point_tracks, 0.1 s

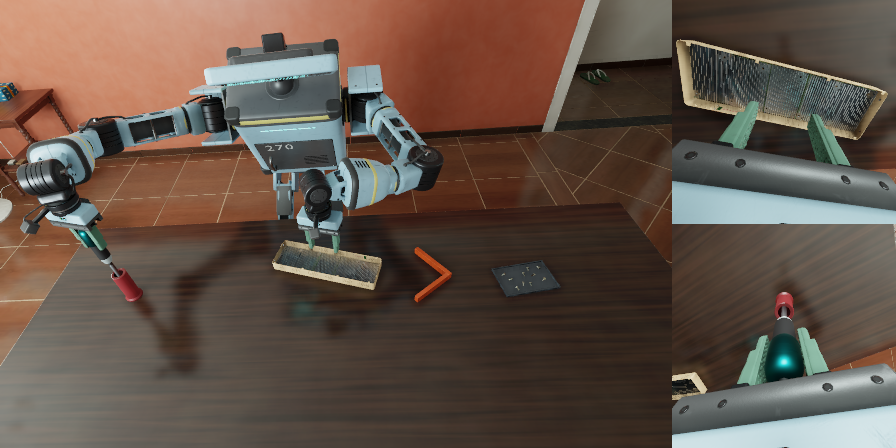R -612 48 973, 9 72 69, -96 -12 25, 34. L -34 61 1080, 8 72 69, -95 -15 27, 62. Base. Camera 887, -8 -72 -69
0: (66.5, 206.6, 0.890)
1: (102.1, 243.6, 0.966)
2: (84.8, 240.7, 0.979)
10: (318.2, 213.2, 0.997)
11: (309.4, 242.2, 1.091)
12: (336.9, 247.1, 1.069)
base: (0.000, 0.000, 0.000)

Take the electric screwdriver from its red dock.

0: (59.0, 196.4, 0.869)
1: (93.5, 234.6, 0.946)
2: (80.7, 232.5, 0.956)
10: (318.3, 213.2, 0.998)
11: (309.5, 242.2, 1.092)
12: (337.0, 247.1, 1.069)
